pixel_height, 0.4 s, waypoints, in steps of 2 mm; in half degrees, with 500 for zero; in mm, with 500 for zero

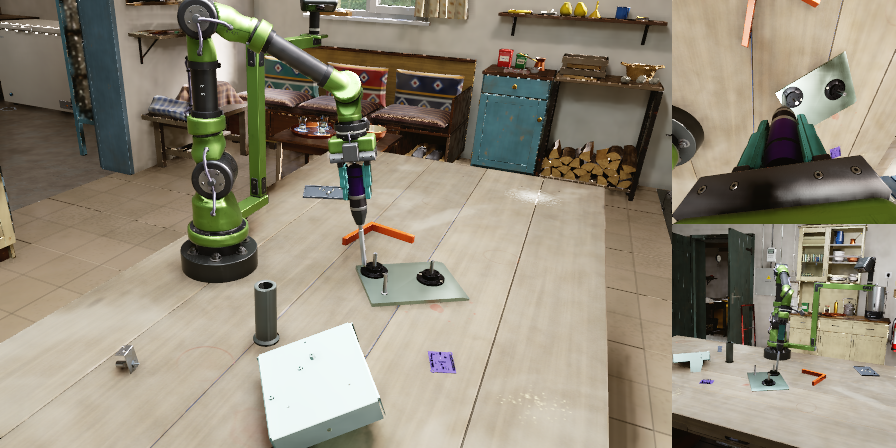R 62 415 1092, 15 99 -9, 98 -16 -14, 37. Camera 1361, 2 41 91, 100 -4 0

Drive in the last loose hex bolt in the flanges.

R357192473500500500490
